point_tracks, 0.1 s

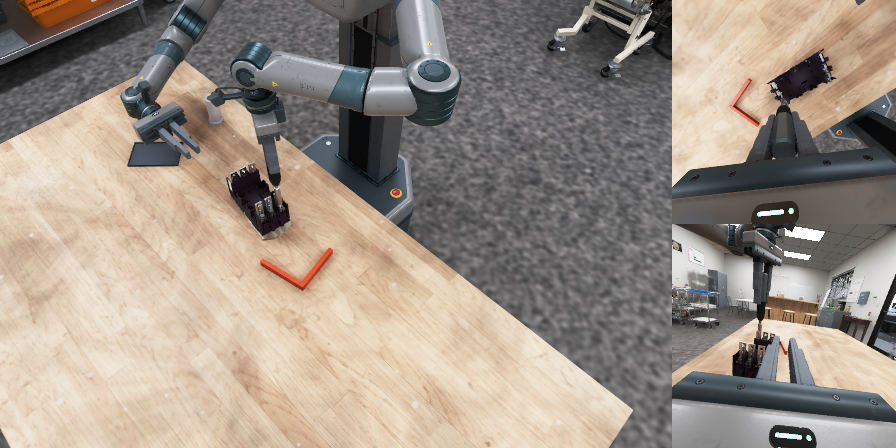R -369 -187 1266, 70 58 -42, -72 57 -41, 17. L -147 -143 1157, 5 62 78, -25 -75 61, 29. Base. Camera 1083, 0 -59 -81
0: (163.8, 126.0, 1.317)
1: (195.9, 145.8, 1.274)
2: (183.8, 153.1, 1.259)
10: (263.7, 121.4, 1.063)
11: (270.1, 154.6, 1.172)
12: (273.6, 168.9, 1.142)
base: (0.000, 0.000, 0.000)

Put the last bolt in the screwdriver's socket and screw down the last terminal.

0: (163.7, 125.9, 1.317)
1: (195.8, 145.7, 1.274)
2: (183.8, 153.1, 1.259)
10: (266.4, 124.1, 1.060)
11: (272.4, 160.2, 1.162)
12: (273.9, 166.3, 1.150)
